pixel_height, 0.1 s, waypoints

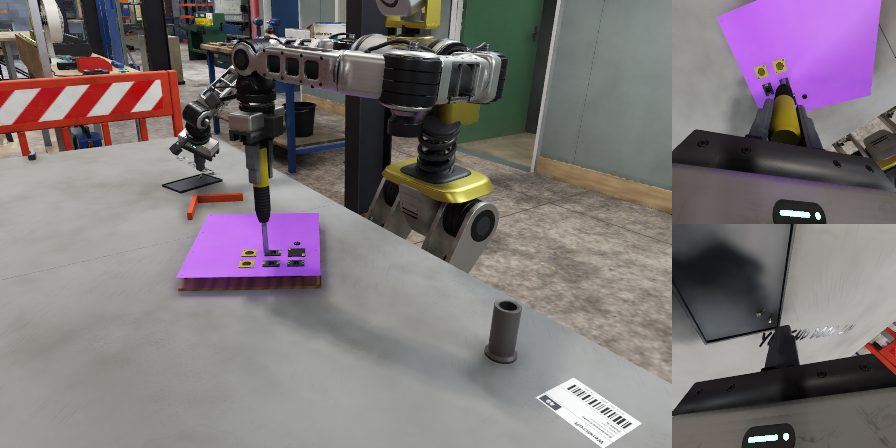R -418 453 1523, -16 85 50, -90 -34 29, 0. L -140 289 920, 0 100 0, 45 0 89, 30. Base. Camera 485, 0 39 92, 100 0 0

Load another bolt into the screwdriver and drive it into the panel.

R199165033500500500500 L260174195500500500490 B500500500
